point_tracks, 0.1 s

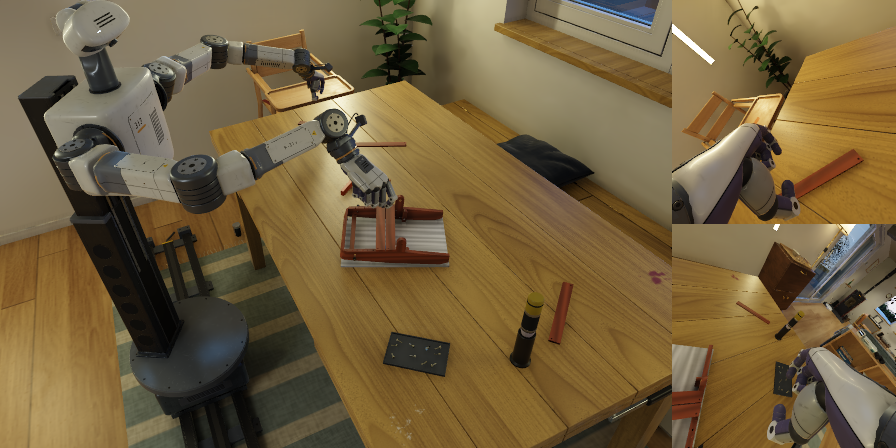R 91 -45 1230, 7 78 63, 80 33 -50, 24, tips 17 19 106, 17 74 107, 7 43 75, -10 40 66, -21 39 59. L -70 -523 2087, 7 77 63, -31 62 -72, 24, tips 16 -20 106, 16 -74 107, 6 -43 74, -10 -40 66, -22 -40 59. Base. Camera 1037, -7 -77 -63
0: (371.1, 162.4, 1.155)
1: (364.9, 201.6, 1.241)
2: (380.2, 207.2, 1.219)
3: (0.017, 0.019, 0.106)
4: (0.017, 0.074, 0.107)
5: (0.007, 0.043, 0.075)
6: (-0.010, 0.040, 0.066)
7: (-0.021, 0.039, 0.059)
10: (315.2, 68.6, 2.011)
11: (316.3, 98.9, 2.071)
12: (319.8, 94.3, 2.103)
13: (0.016, -0.020, 0.106)
14: (0.016, -0.074, 0.107)
15: (0.006, -0.043, 0.074)
16: (-0.010, -0.040, 0.066)
17: (-0.022, -0.040, 0.059)
base: (0.000, 0.000, 0.000)

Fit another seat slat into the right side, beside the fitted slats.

0: (371.2, 162.4, 1.155)
1: (364.9, 201.5, 1.241)
2: (380.2, 207.2, 1.219)
7: (-0.021, 0.040, 0.059)
10: (315.7, 74.8, 2.029)
11: (316.6, 104.7, 2.089)
12: (320.4, 100.0, 2.121)
17: (-0.022, -0.039, 0.059)
